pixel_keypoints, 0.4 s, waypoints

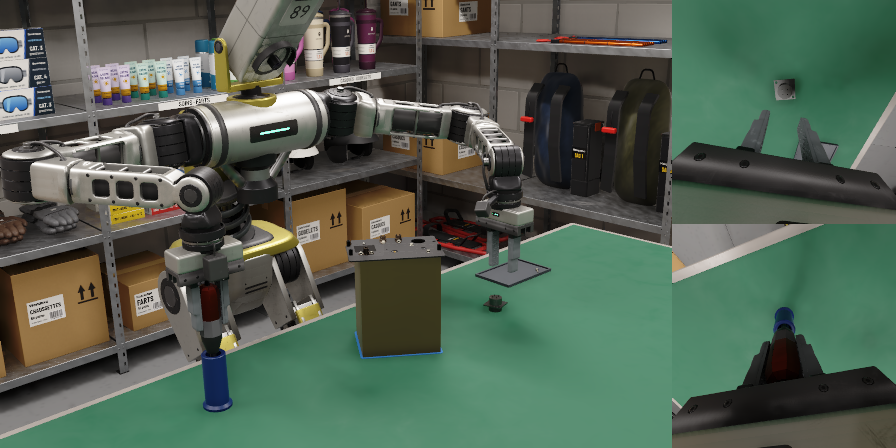R -197 148 1256, 3 95 30, 81 -20 56, 33. L 336 78 1613, 4 96 29, -59 -21 78, 40. Base. Camera 1420, -4 -95 -30

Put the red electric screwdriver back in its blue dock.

R369542504363655506387644501 L666471500 B500500500
